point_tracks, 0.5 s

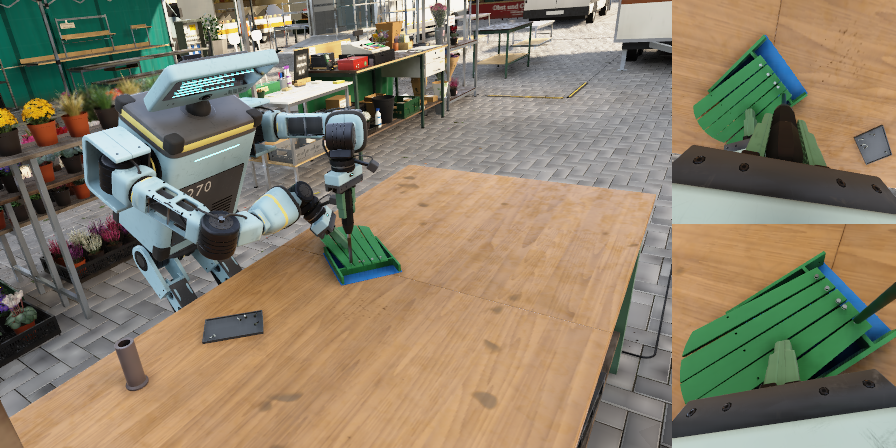R 30 60 1498, 69 69 25, -10 42 -90, 0. L 30 -36 1341, 9 91 41, -58 38 -72, 33. Base. Camera 1484, -9 -91 -41
0: (317.6, 215.7, 1.469)
1: (345.2, 241.2, 1.507)
2: (344.7, 244.2, 1.489)
10: (342.4, 168.1, 1.292)
11: (340.5, 213.5, 1.322)
12: (351.4, 206.5, 1.360)
base: (0.000, 0.000, 0.000)

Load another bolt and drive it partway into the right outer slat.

0: (317.8, 216.2, 1.469)
1: (345.2, 241.9, 1.508)
2: (344.7, 244.8, 1.490)
10: (342.6, 168.4, 1.292)
11: (344.0, 211.6, 1.334)
12: (348.2, 208.9, 1.349)
